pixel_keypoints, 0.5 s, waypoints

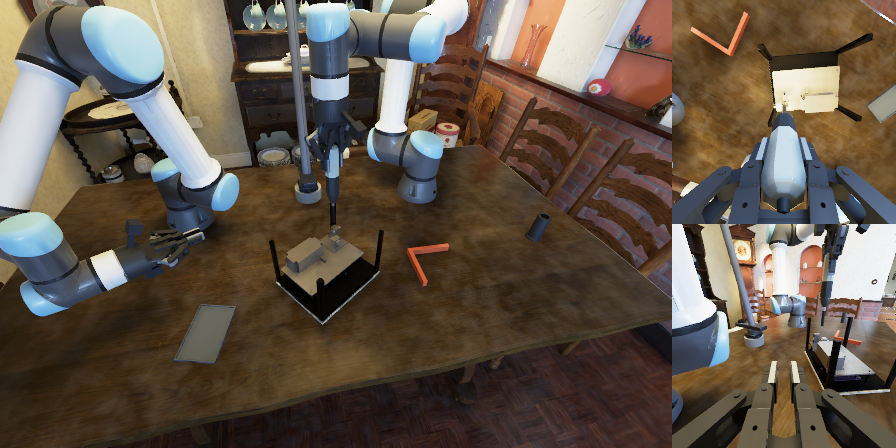R -348 32 726, 74 -38 55, 67 49 -56, 13. L -9 -152 713, 2 76 65, -75 45 -49, 32. Camera 1446, 0 -76 -66

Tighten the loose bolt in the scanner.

R301551501353513500358524500 L475361552472435552485426543
